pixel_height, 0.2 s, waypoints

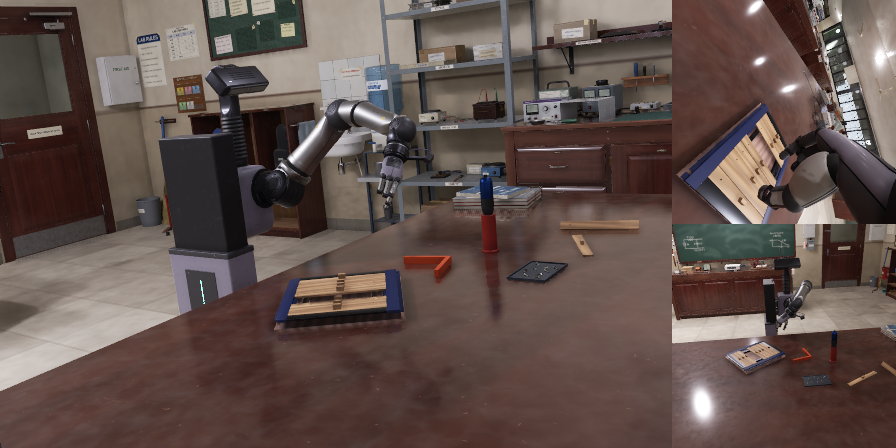R 93 324 1739, -33 94 2, -15 -3 -99, 25, tips 12 13 105, 13 66 105, 5 37 62, -8 34 55. Base. Camera 526, -2 20 98, 99 11 0

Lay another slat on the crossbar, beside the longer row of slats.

R387202203500500500501t500500500i500500500m500500500r500500499 B563502501
